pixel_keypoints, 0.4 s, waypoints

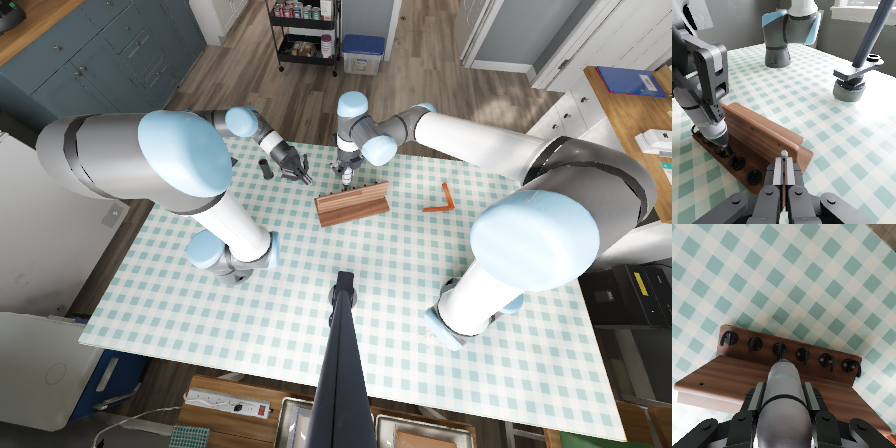R 41 -189 825, -1 41 91, 88 -44 20, 35. L -108 -163 819, 67 69 26, -63 72 -28, 2. Camera 842, 0 -42 -91

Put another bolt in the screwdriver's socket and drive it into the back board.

R512389505505426506515420503 L460412528483448506485445503
